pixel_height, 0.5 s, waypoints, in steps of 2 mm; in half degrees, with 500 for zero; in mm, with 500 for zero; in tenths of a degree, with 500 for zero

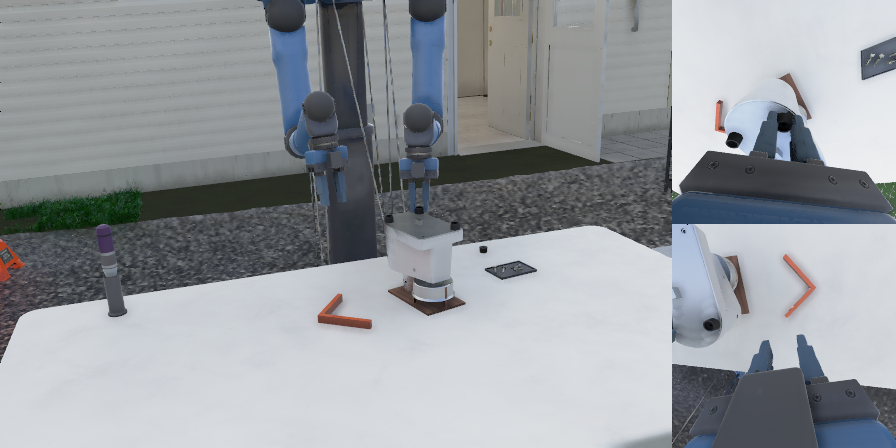R -34 452 1601, 9 99 -14, -85 0 -53, 36. L 183 508 1681, -3 99 -17, 98 0 -18, 22. Base. Camera 1480, -2 31 95, 100 6 0

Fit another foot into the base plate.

R332198514500500500500 L419207484499500500515 B500500500
